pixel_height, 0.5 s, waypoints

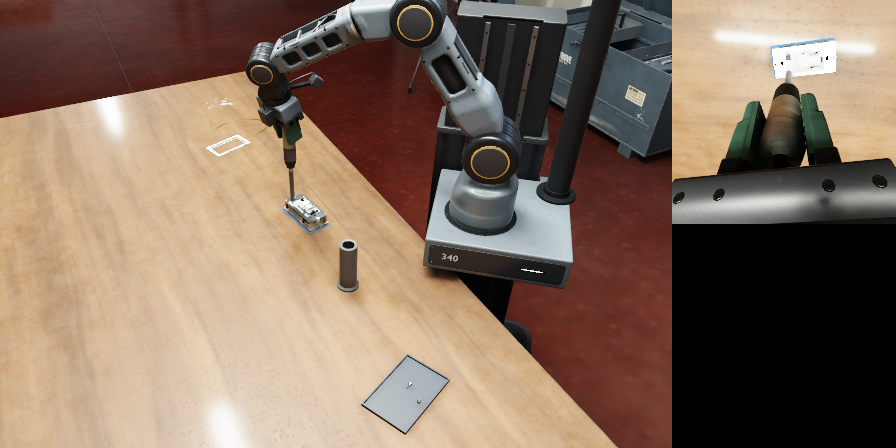R -111 703 1250, 20 96 17, 63 0 -77, 30. Base. Camera 934, 0 61 79, 100 0 0

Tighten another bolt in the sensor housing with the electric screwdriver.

R288136221500500500470 B500500500
